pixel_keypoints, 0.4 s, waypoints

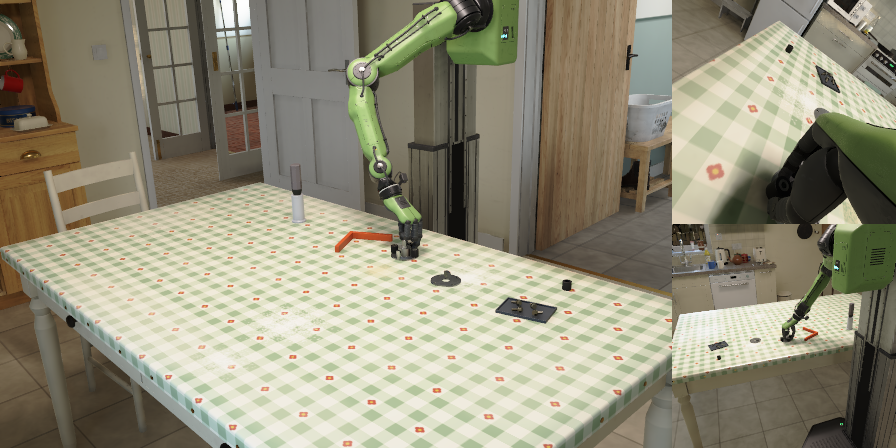R 206 56 1889, 5 95 32, 57 23 -79, 10, tips 15 29 124, 15 65 126, 6 44 74, -10 40 66. Base. Camera 686, -5 -95 -32

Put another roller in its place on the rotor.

R572467500570527498575530502t500504500i500494499m500500500r500500499 B500500500
